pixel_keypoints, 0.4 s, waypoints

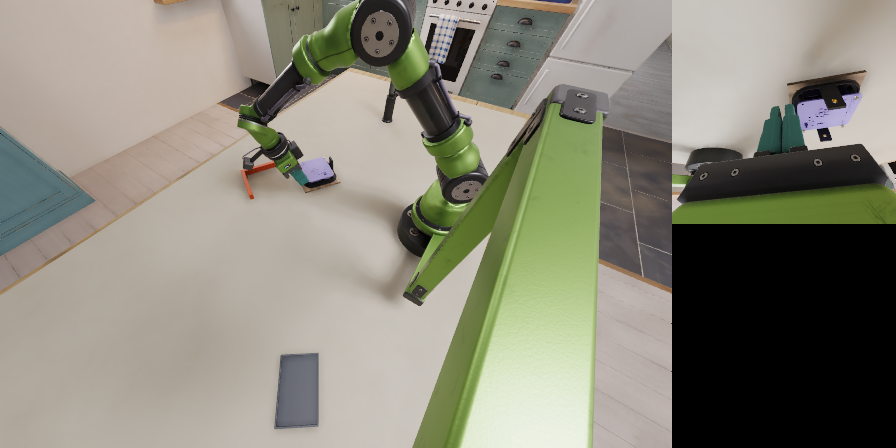R -101 -135 668, 35 40 84, -41 -74 53, 6. Camera 1297, 0 -59 -81

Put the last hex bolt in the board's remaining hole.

R445391562468430556466425548
